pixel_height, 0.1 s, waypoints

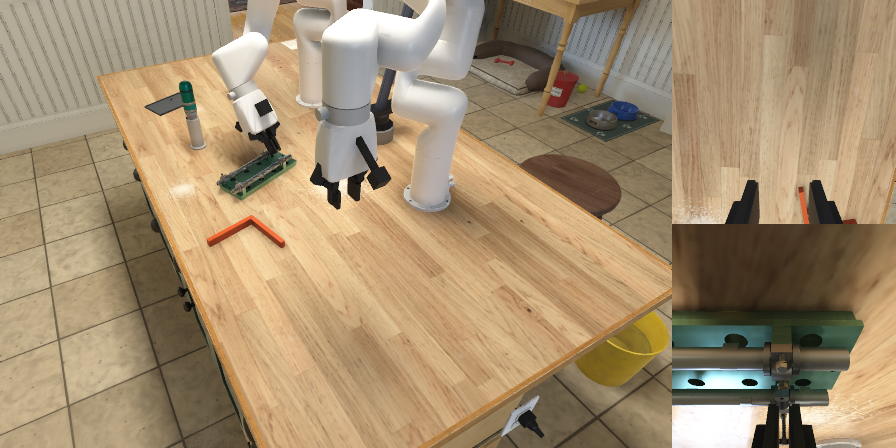R -179 696 1144, 43 83 -34, 62 0 79, 6. L 16 502 669, 0 100 0, -83 0 -56, 34. Camera 771, 0 66 76, 100 0 0

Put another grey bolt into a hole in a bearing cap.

R271146070500500500499 L343190269
